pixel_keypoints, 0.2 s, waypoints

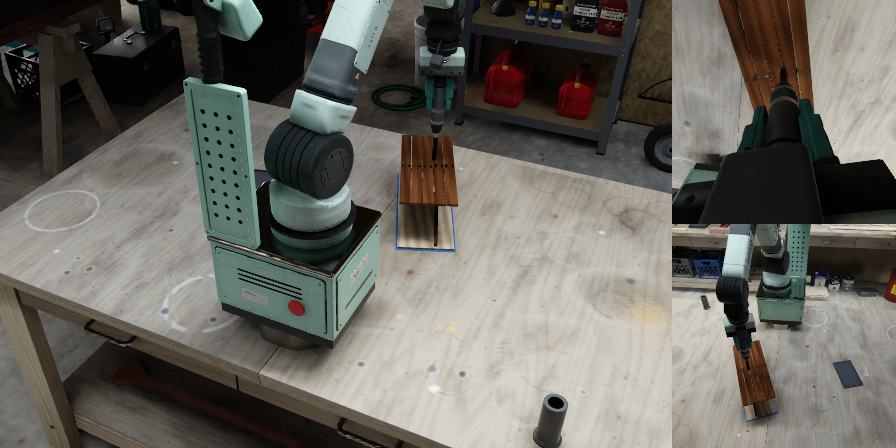R 230 -274 1607, 1 81 58, 100 3 -7, 31. Camera 1003, -1 -81 -58

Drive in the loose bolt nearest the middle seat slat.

R607247494598322493608323495
